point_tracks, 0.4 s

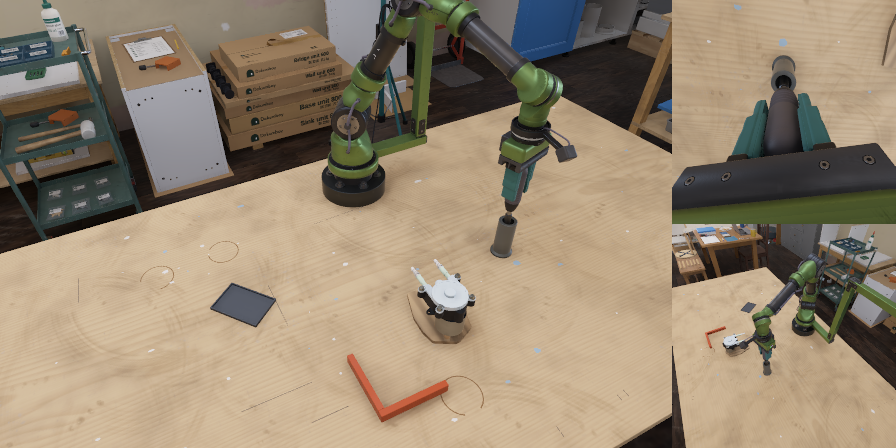R 367 -71 997, 4 76 65, -76 45 -47, 32. Camera 783, -4 -76 -65
0: (526.7, 137.1, 0.919)
1: (521.6, 183.0, 1.009)
2: (506.7, 193.5, 0.985)

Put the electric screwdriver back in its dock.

0: (523.5, 149.6, 0.936)
1: (514.4, 196.8, 1.019)
2: (508.8, 200.9, 1.010)
